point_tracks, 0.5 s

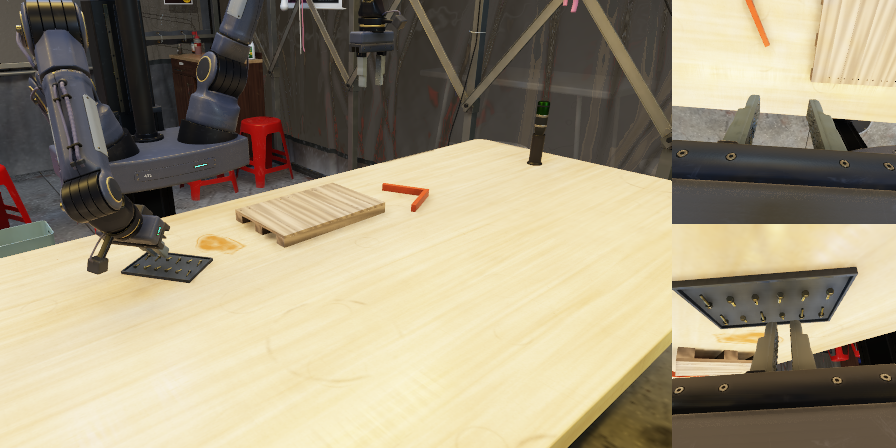R -350 52 986, 15 42 89, -98 -9 20, 12. L 90 -368 1292, 0 92 40, -77 25 -58, 48. Base. Camera 477, 0 -92 -40
0: (125.2, 223.7, 0.878)
1: (164.4, 250.1, 0.982)
2: (149.8, 248.5, 0.989)
10: (371.2, 30.5, 1.244)
11: (360.2, 81.5, 1.272)
12: (379.4, 79.2, 1.311)
base: (0.000, 0.000, 0.000)

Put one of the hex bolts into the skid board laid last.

0: (129.1, 225.7, 0.887)
1: (167.3, 251.6, 0.991)
2: (152.7, 250.0, 0.998)
10: (371.3, 30.6, 1.244)
11: (360.3, 81.6, 1.272)
12: (379.6, 79.3, 1.312)
